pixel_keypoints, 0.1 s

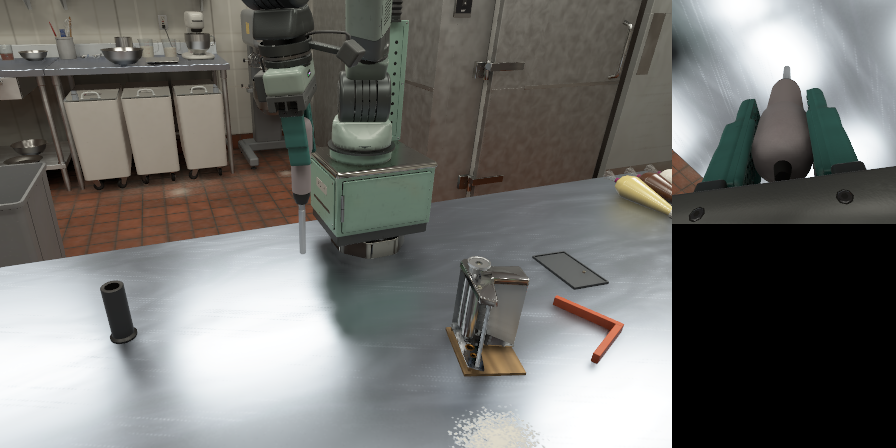R -48 -106 654, 11 85 52, -12 53 -84, 35. Camera 579, 1 -90 -44

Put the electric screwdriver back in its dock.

R416268507438386497427404511
